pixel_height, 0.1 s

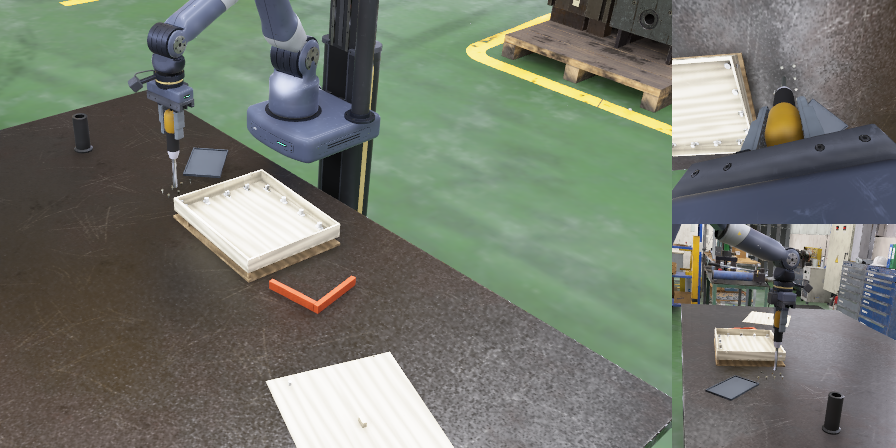R -341 885 1773, 0 100 1, -79 -1 61, 36. Base. Camera 1062, 3 54 84, 100 -5 0

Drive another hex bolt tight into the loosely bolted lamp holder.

R173130175500500500464 B500500500
